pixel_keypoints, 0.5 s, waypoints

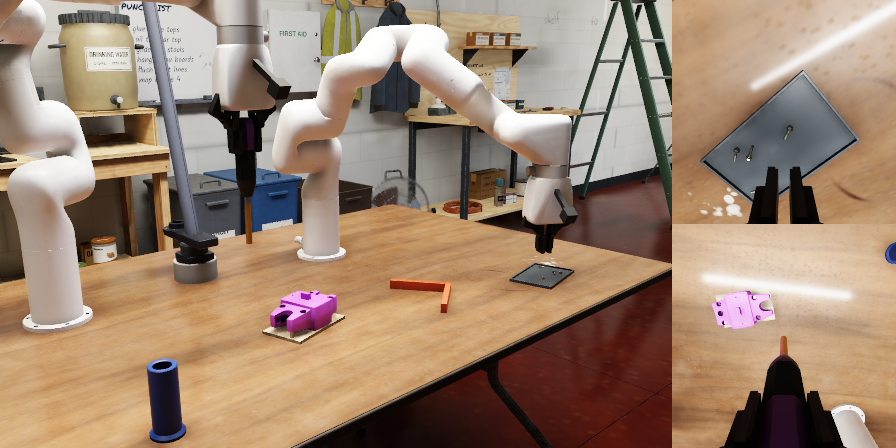R -153 -145 1060, 1 97 24, -70 18 -69, 32. L 470 39 1424, 1 97 25, -98 5 -17, 8. Camera 472, -2 -97 -24

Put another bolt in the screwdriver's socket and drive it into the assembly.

R405259500414368489404369510 L710473506698549510713550501
